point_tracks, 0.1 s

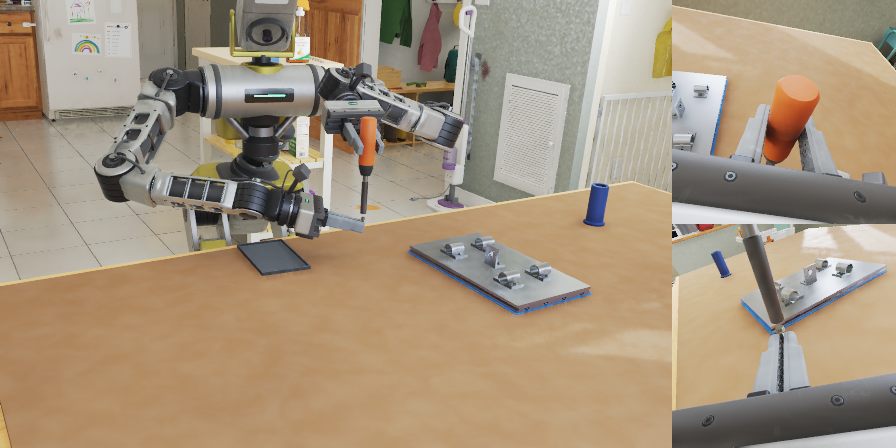R 42 3 1362, 96 23 14, 5 34 -94, 3. L 61 -143 1302, 30 67 -68, -94 8 -34, 30. Base. Camera 1285, 4 -94 -34
0: (296.1, 210.0, 1.345)
1: (356.1, 222.3, 1.372)
2: (357.0, 226.4, 1.351)
10: (347.6, 109.2, 1.384)
11: (355.3, 146.0, 1.294)
12: (380.2, 144.9, 1.311)
base: (0.000, 0.000, 0.000)

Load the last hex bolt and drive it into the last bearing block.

0: (295.9, 210.0, 1.345)
1: (356.0, 222.6, 1.371)
2: (356.8, 226.2, 1.352)
10: (347.5, 108.9, 1.384)
11: (357.8, 145.6, 1.296)
12: (377.7, 144.7, 1.309)
